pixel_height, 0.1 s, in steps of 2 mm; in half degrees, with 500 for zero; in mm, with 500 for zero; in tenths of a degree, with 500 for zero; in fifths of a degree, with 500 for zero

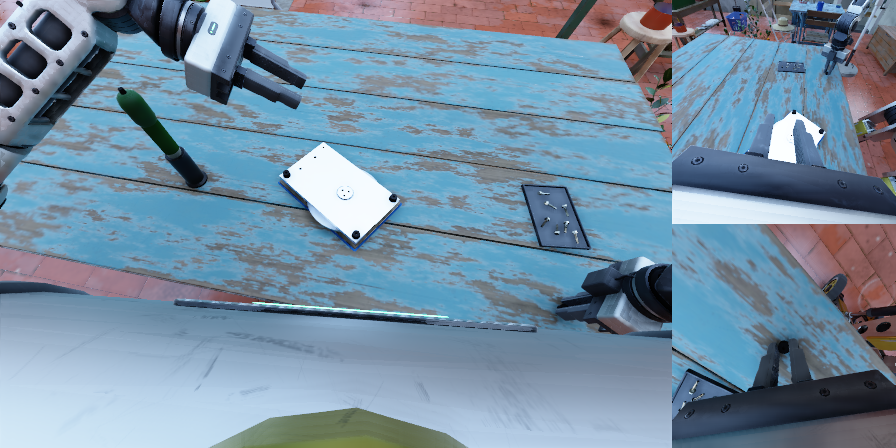R 402 447 56, 0 100 0, -70 0 -72, 15. L -59 229 322, 87 49 -6, -15 15 -98, 27. Base. Head 4 64. Camera 1226, 0 90 44, 100 0 0

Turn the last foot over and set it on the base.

R569307389500500500485 L297048524486496464500 B500500500
